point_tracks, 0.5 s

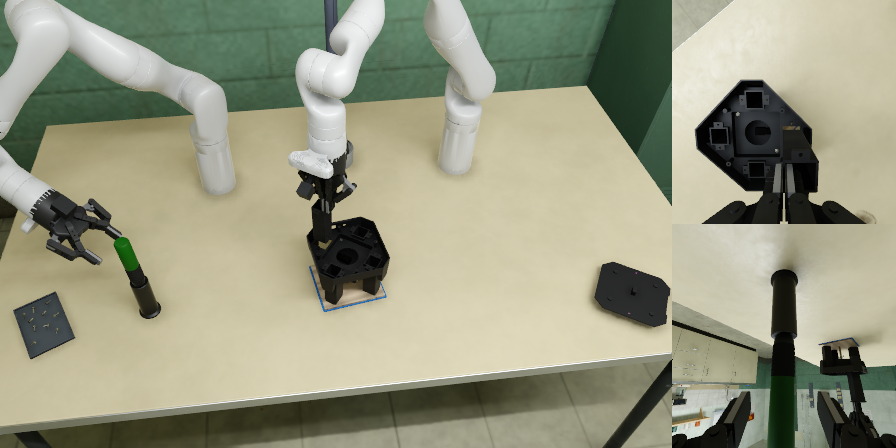R -480 44 1230, 80 59 13, 40 -67 63, 61. L -18 -47 1248, 0 68 73, -87 -36 33, 2. Camera 1121, -1 -68 -73
0: (52.4, 210.1, 1.215)
1: (89.5, 258.4, 1.205)
2: (114.6, 231.3, 1.255)
10: (326.0, 156.8, 1.161)
11: (322.0, 198.9, 1.252)
12: (330.9, 202.4, 1.245)

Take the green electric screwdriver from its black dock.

0: (54.9, 212.0, 1.214)
1: (92.0, 260.4, 1.204)
2: (117.0, 233.2, 1.255)
10: (326.0, 157.6, 1.162)
11: (322.4, 199.7, 1.253)
12: (330.6, 203.0, 1.246)
